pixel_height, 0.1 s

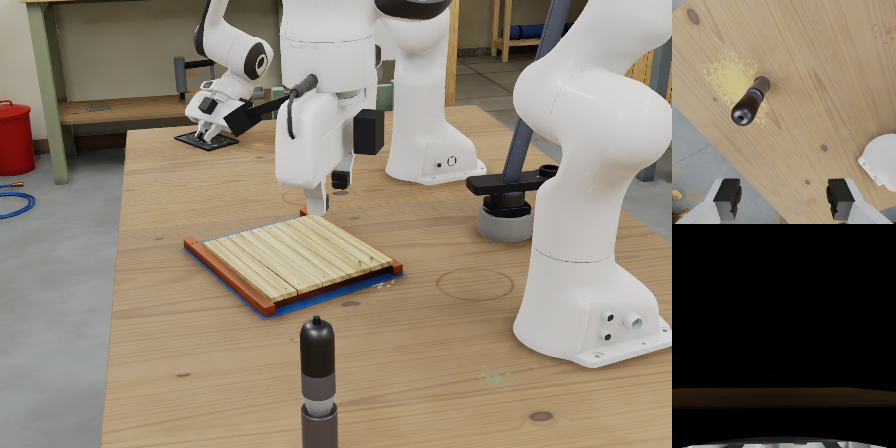R -340 605 1960, -51 67 -55, 73 0 -68, 11. L -11 296 771, 0 100 0, 31 0 95, 60. Camera 625, -1 40 92, 100 2 0

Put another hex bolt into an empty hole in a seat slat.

R203135021500500500489 L329187330
